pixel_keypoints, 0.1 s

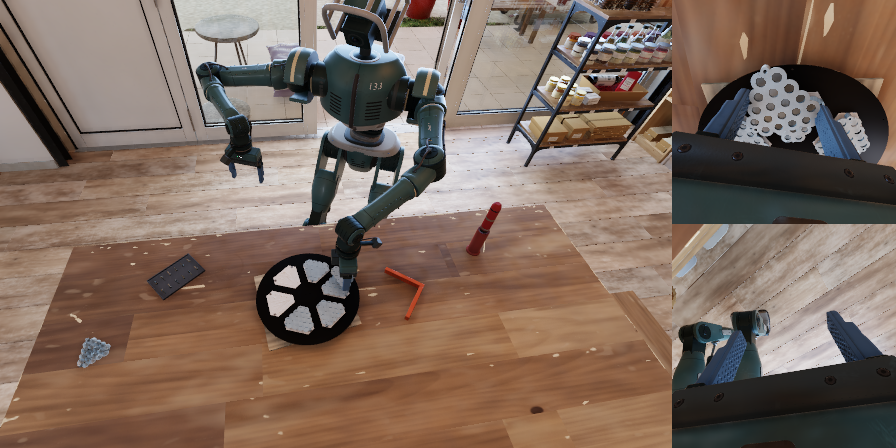R -314 -168 1275, -4 66 75, -97 -20 13, 92. L 27 155 1085, -4 66 75, 6 75 -66, 74. Base. Camera 983, 4 -66 -75

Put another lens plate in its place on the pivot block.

R406387500426432500397424500 L511539500509593503507558497 B503477515
